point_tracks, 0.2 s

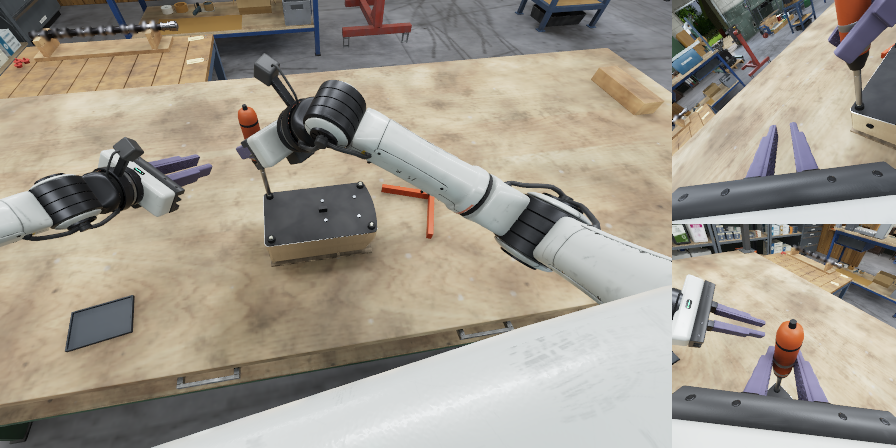R -157 -146 567, -60 -6 80, 65 -61 45, 32. L -288 -123 637, 29 -36 89, 81 59 -3, 22. Base. Head -16 55. Camera 1355, 0 -58 -82
0: (280.8, 134.4, 0.472)
1: (240.5, 152.4, 0.556)
2: (261.9, 138.6, 0.579)
10: (150.9, 177.6, 0.530)
11: (206.2, 170.4, 0.636)
12: (190.2, 158.7, 0.637)
base: (0.000, 0.000, 0.000)
head: (-0.280, 0.953)

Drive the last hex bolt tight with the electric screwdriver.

0: (281.0, 135.0, 0.473)
1: (247.4, 148.5, 0.564)
2: (255.6, 143.1, 0.573)
10: (150.9, 177.7, 0.530)
11: (206.2, 170.4, 0.636)
12: (190.2, 158.8, 0.637)
head: (-0.279, 0.953)
